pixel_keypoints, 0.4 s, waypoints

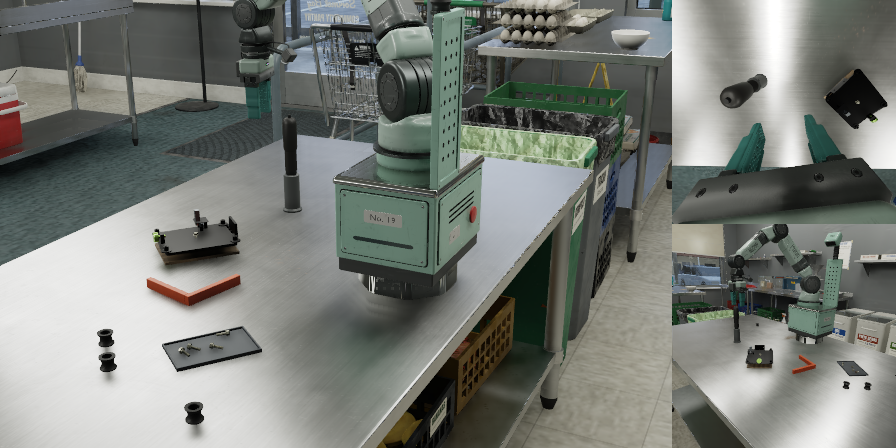R -177 -264 2002, 3 94 35, -28 34 -90, 56. Camera 713, -2 -94 -35

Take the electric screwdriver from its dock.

R450241524460312522444322525
